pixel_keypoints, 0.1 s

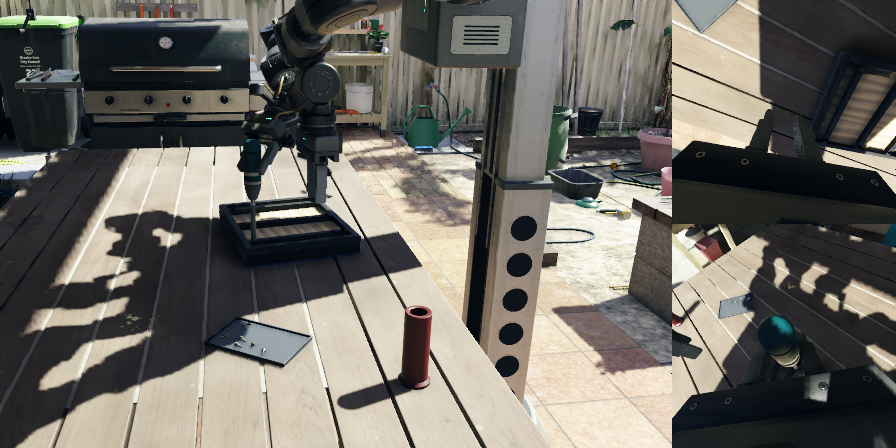R -170 -117 1314, -36 82 -44, -90 -17 40, 36. L -36 -56 1214, -1 94 34, -35 -33 88, 28. Base. Camera 543, 2 -94 -34

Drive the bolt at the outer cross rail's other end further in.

R439346500421414505411411494 L480359500 B500500500
